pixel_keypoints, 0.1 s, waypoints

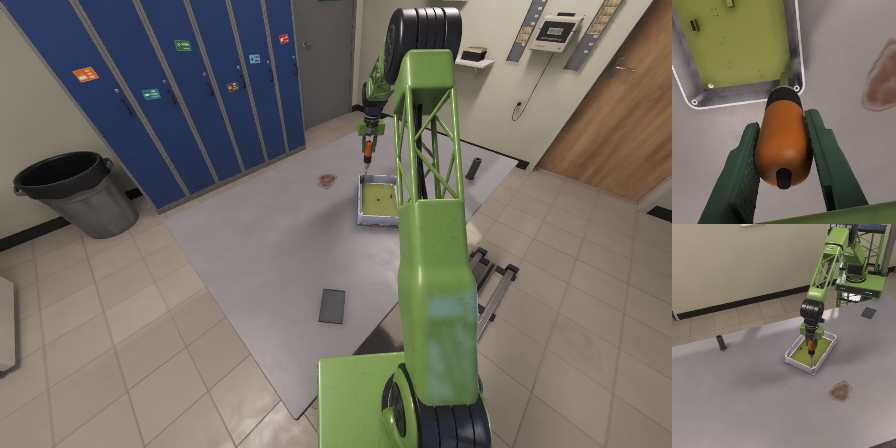R 151 -338 1073, 0 69 72, -100 3 -2, 36. Base. Head -4 46. Camera 745, 0 -69 -72

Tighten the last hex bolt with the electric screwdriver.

R534350492533388492529388493 B500500499
